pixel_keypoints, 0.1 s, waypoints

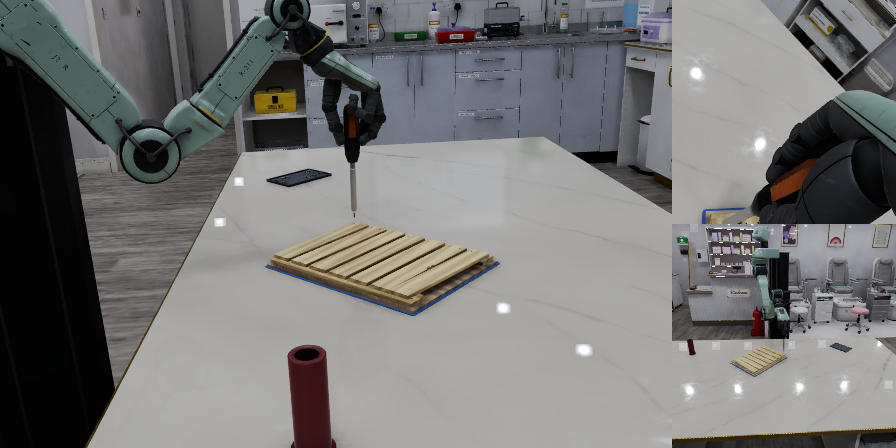R 29 -169 1278, 1 96 30, 96 -9 27, 19, tips 20 36 149, 31 73 149, 8 76 149, -14 51 67. Base. Camera 445, -5 -95 -32

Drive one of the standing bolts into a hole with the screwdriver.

R514271500507367501520366498t502538484i497484494m499479489r500500500 B501500500
